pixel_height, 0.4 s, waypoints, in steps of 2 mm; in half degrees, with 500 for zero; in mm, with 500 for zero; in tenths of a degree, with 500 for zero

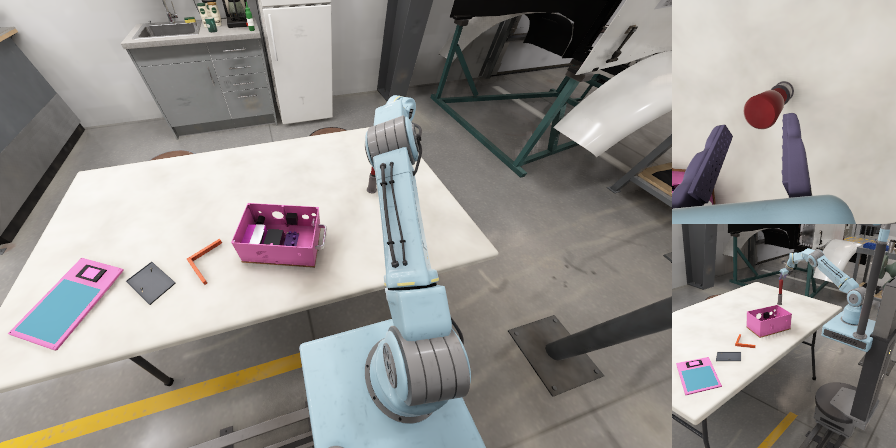R 189 559 844, -6 90 42, 99 0 14, 48. Base. Camera 1565, 0 78 63, 100 0 0

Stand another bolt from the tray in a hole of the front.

R383145503498488494502
